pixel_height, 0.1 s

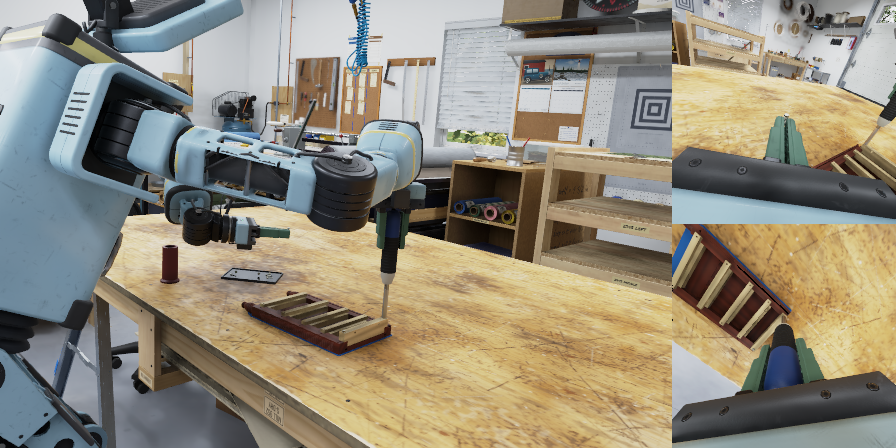R 126 245 1107, 0 100 0, 97 0 22, 32. L -107 294 1358, 97 7 22, 22 -2 -98, 2. Base. Camera 447, 1 19 98, 100 -6 0

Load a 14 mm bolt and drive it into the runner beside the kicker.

R390243198500500500468 L284232153500500500501 B500500500
